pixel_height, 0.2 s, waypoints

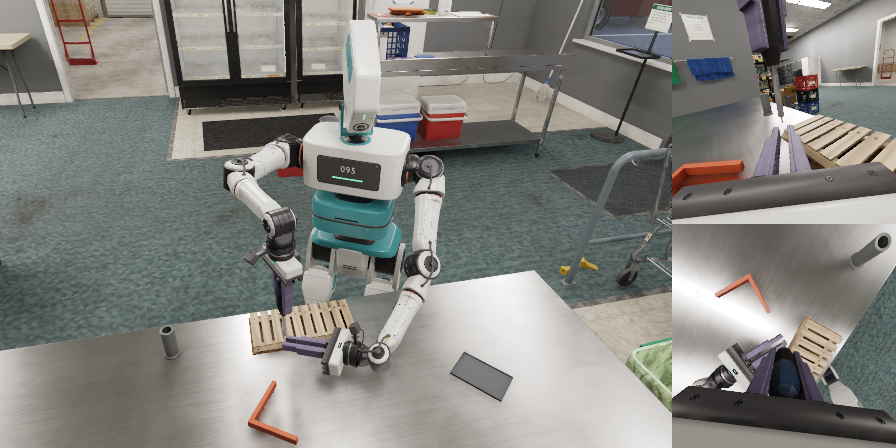R -114 823 858, 0 100 -1, -55 0 83, 30. L -106 965 854, -95 12 28, 28 0 96, 13. Base. Camera 1035, 2 55 83, 100 -3 0

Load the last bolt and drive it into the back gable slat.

R279299216500499500470 L290343071500501500500 B500500500
